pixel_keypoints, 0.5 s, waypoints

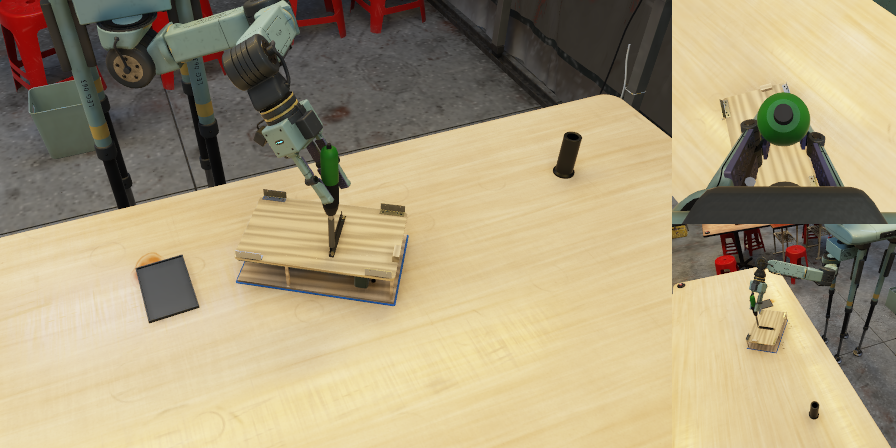R -11 -64 1122, 50 78 38, -47 61 -64, 30. Base. Camera 1713, -3 -73 -68

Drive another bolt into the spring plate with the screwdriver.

R460357511497443496490453513
